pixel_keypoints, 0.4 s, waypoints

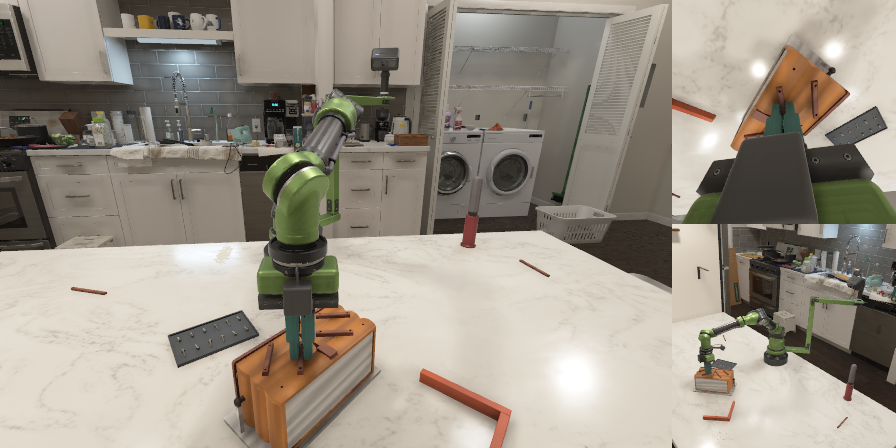R -46 163 435, -1 94 33, -100 1 -6, 7. Camera 417, 0 -94 -33

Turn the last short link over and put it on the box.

R462562502481680503449682500
